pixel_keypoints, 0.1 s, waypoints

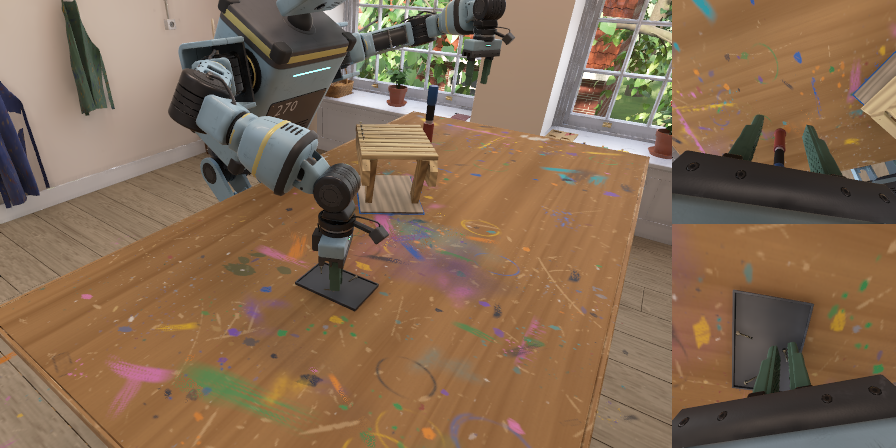R 0 116 863, -1 87 50, -19 49 -85, 12. L 447 -457 1366, -2 87 50, -91 19 -37, 52. Base. Camera 563, 2 -86 -50

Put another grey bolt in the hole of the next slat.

R500513505501581505498596505 L645224500629286500647284500 B500500500
